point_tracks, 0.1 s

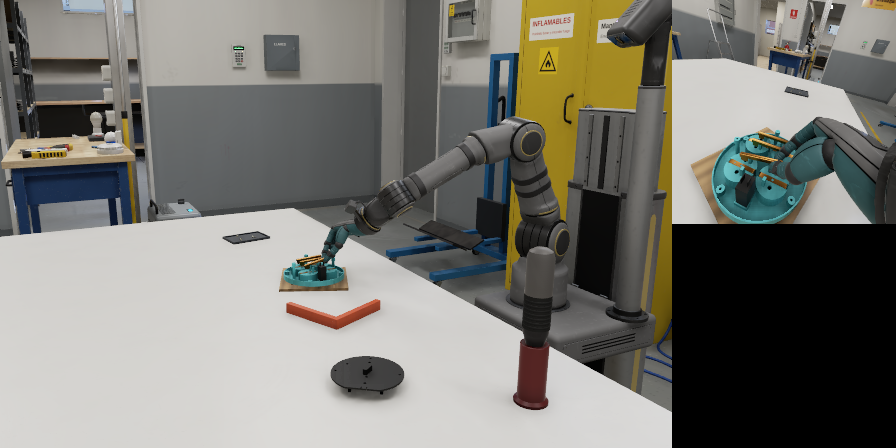R -22 75 1374, -52 85 2, -38 -25 89, 0, tips 13 33 104, 14 47 105, 5 37 54. Base. Camera 448, -1 -97 -23
0: (353.2, 210.7, 1.371)
1: (326.9, 257.5, 1.365)
2: (323.7, 254.8, 1.383)
3: (0.013, 0.033, 0.104)
4: (0.014, 0.047, 0.105)
5: (0.005, 0.037, 0.054)
base: (0.000, 0.000, 0.000)

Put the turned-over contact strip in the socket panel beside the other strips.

0: (357.2, 213.2, 1.362)
1: (326.6, 257.6, 1.363)
2: (323.4, 253.9, 1.381)
3: (0.014, 0.038, 0.102)
4: (0.014, 0.041, 0.103)
